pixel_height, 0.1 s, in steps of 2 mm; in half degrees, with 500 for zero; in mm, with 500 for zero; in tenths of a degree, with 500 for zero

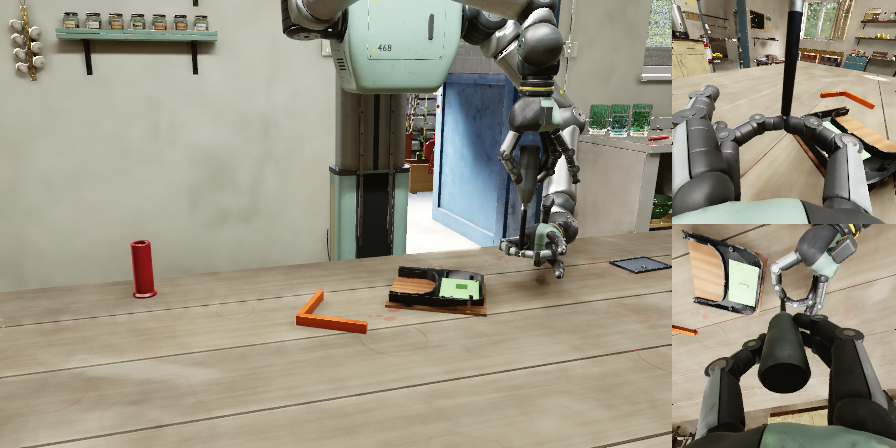R 364 192 1065, 1 100 1, 100 -1 9, 27, tips 0 -23 144, 23 18 146, 0 22 146, -23 78 145. L 363 350 1073, -63 0 -78, -78 0 63, 0, tips 0 8 128, 23 -78 145, 0 -5 130, -23 -78 145. Base. Camera 1211, 0 26 97, 100 0 0

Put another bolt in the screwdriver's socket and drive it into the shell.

R530174510500466500485t500528487i500477490m500475489r500500500 L520253431t500497498i500496498m500506496r500496498 B500500500
